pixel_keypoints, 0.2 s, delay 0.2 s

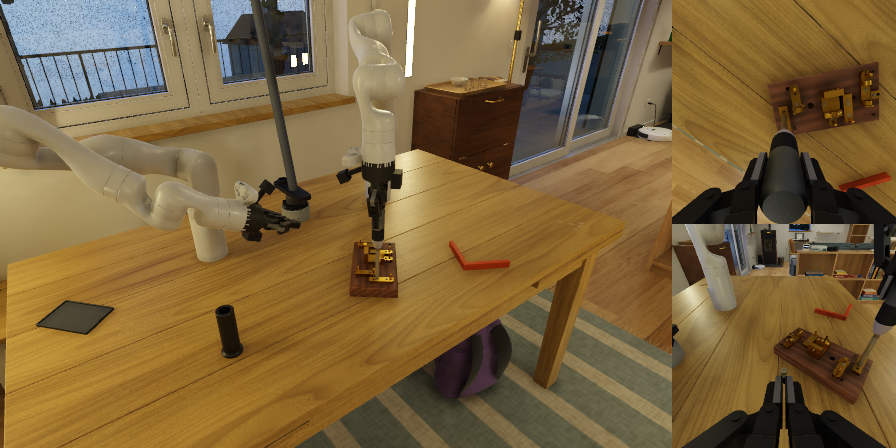R -115 -2 1073, 75 11 65, 57 37 -73, 2. L 100 -17 998, 4 88 47, 28 -46 84, 31. Camera 687, -3 -88 -48

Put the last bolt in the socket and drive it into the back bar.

R413489500454496497456499503 L541422503542489490540494516
